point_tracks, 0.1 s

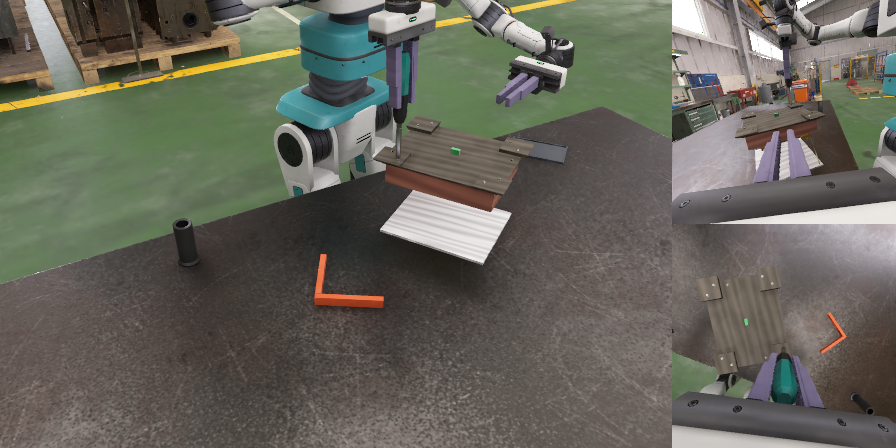R 126 -241 1131, 5 84 55, -74 40 -54, 27. L 394 -291 1371, -69 53 -49, -72 -41 56, 13. Base. Camera 802, 0 -81 -59
0: (401.5, 34.1, 1.065)
1: (409.1, 94.0, 1.143)
2: (392.5, 101.0, 1.118)
10: (531.4, 76.6, 1.430)
11: (498.3, 95.9, 1.380)
12: (510.7, 99.9, 1.362)
base: (0.000, 0.000, 0.000)

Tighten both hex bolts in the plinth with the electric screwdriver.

0: (403.0, 34.3, 1.067)
1: (405.5, 96.9, 1.135)
2: (396.5, 98.8, 1.128)
10: (531.5, 76.7, 1.430)
11: (498.3, 95.9, 1.380)
12: (510.6, 100.0, 1.361)
